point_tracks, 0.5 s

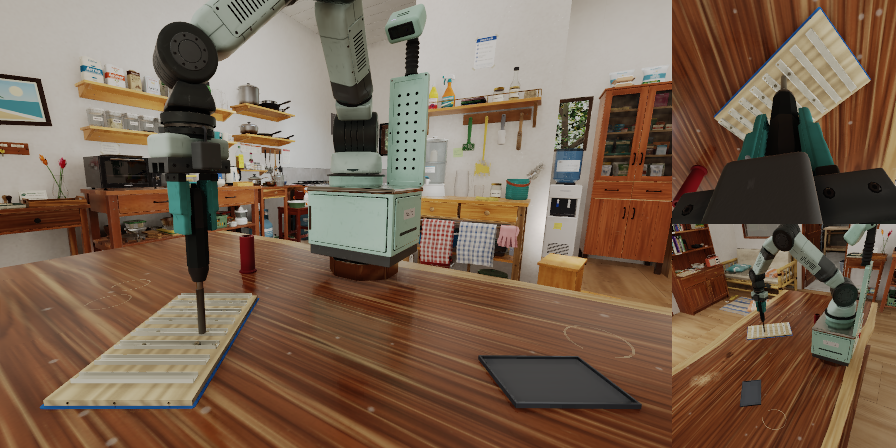R -206 0 442, -1 99 16, -54 13 -83, 30. Camera 270, 1 -99 -16
0: (189.3, 138.4, 0.423)
1: (210.1, 220.6, 0.463)
2: (178.3, 225.1, 0.421)

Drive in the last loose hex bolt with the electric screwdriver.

0: (181.3, 141.6, 0.413)
1: (194.0, 226.8, 0.441)
2: (180.8, 228.8, 0.424)
